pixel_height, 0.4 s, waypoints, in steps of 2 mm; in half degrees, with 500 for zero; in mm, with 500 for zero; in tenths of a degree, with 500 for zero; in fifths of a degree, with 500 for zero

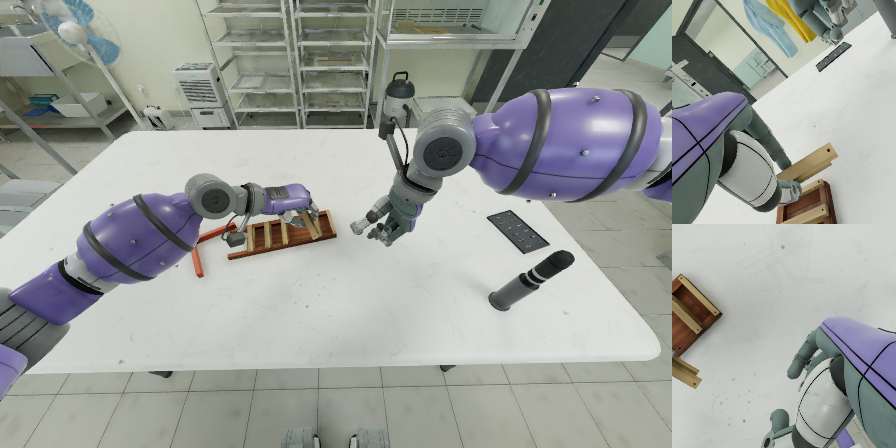R 50 354 262, -71 66 -26, 56 74 36, 22, tips 17 21 106, 17 72 107, 7 44 74, -10 40 66. L -68 411 357, 25 93 25, -86 33 -38, 6, tips 15 -32 124, 16 -61 125, 6 -45 63, -10 -43 56. Base. Head 0 50. Camera 1304, 0 77 64, 100 0 0

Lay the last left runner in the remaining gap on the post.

R360236475500500500501t500500500i500501501m500500500r500501499 L300217417491511526494t501488496i502512496m500500500r500500500 B500500500 E500496
